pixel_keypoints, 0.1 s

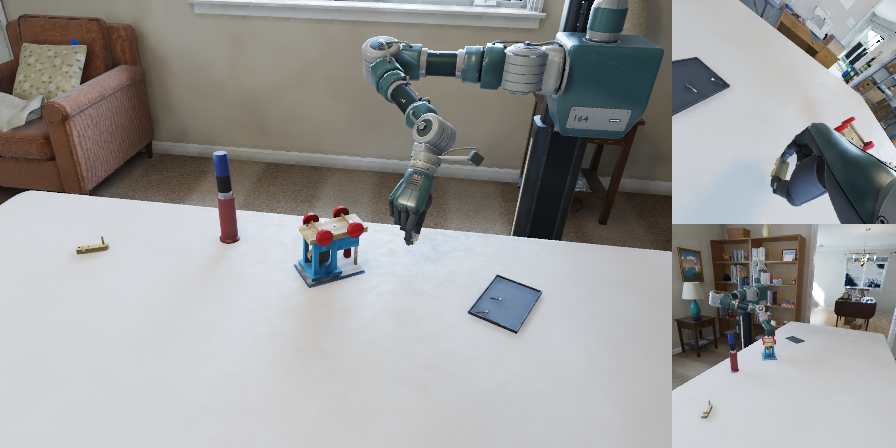R 167 25 1149, -2 86 51, -51 43 -74, 14, tips 15 27 124, 15 67 125, 6 45 63, -10 43 56, -22 42 51. Base. Camera 662, 1 -86 -51

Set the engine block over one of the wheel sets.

R578431491575502487571509496t501511497i502489497m500500500r500500500l501499500 B500500500
